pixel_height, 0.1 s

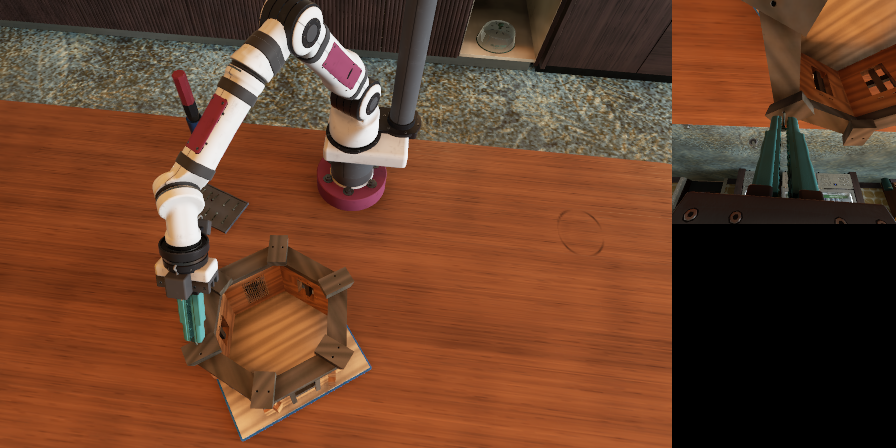R -225 729 249, -6 87 -49, 99 -3 -16, 6. Camera 936, 0 85 53, 100 0 0

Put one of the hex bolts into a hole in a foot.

R194333205500500500494
